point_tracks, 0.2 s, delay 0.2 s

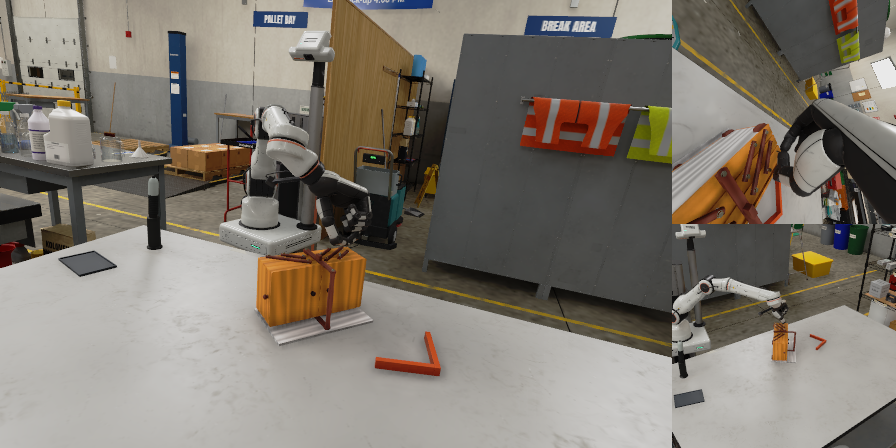R 35 54 954, 25 97 -4, 69 -15 71, 0, tips 25 55 155, 27 76 157, 9 62 101, -14 58 89, -30 56 81. Base. Camera 503, 10 -95 -30
0: (336.6, 198.5, 0.959)
1: (346.1, 245.4, 0.947)
2: (351.5, 243.9, 0.961)
3: (0.025, 0.055, 0.155)
4: (0.027, 0.076, 0.157)
5: (0.009, 0.062, 0.101)
6: (-0.014, 0.058, 0.089)
7: (-0.030, 0.056, 0.081)
base: (0.000, 0.000, 0.000)

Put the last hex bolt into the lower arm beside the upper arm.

0: (337.3, 200.9, 0.975)
1: (346.6, 247.1, 0.963)
2: (351.9, 245.6, 0.977)
3: (0.025, 0.056, 0.154)
4: (0.027, 0.076, 0.156)
6: (-0.014, 0.058, 0.090)
7: (-0.030, 0.056, 0.080)
